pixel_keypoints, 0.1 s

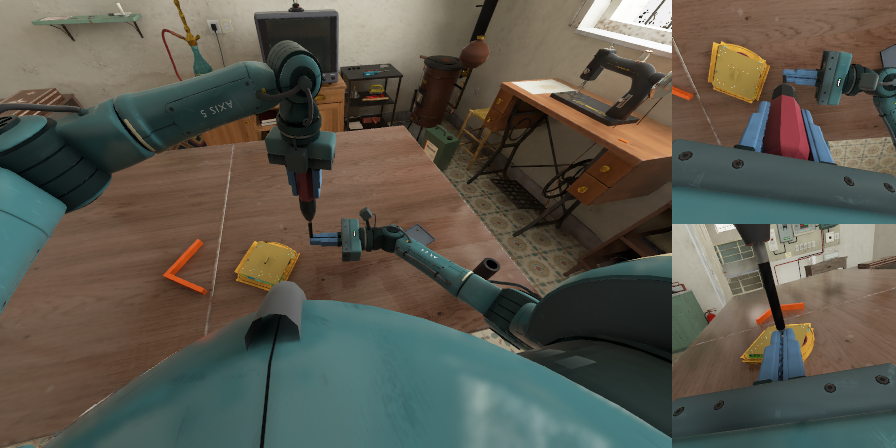R -58 43 603, -100 2 -1, -2 -78 63, 2. L -61 -70 462, -3 63 77, 99 13 -7, 33. Base. Camera 583, 0 -63 -77

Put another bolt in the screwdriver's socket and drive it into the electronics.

R522521499478525502477519494 L463362485475446491465445486 B500500500
